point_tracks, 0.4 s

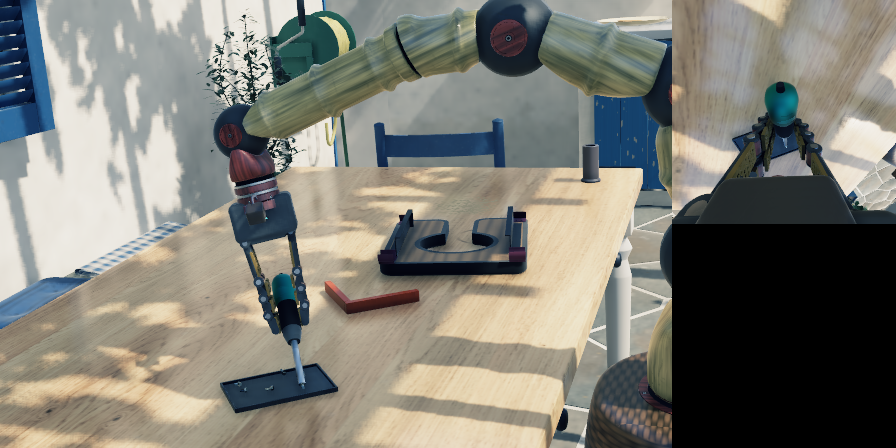R -71 134 1477, 24 96 12, 97 -24 0, 30. Base. Camera 591, -8 -96 -26
0: (267.5, 235.7, 1.463)
1: (271.1, 317.5, 1.477)
2: (303.5, 309.5, 1.477)
base: (0.000, 0.000, 0.000)

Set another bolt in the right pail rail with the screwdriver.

0: (288.5, 234.1, 1.460)
1: (283.9, 315.1, 1.470)
2: (297.2, 314.3, 1.474)
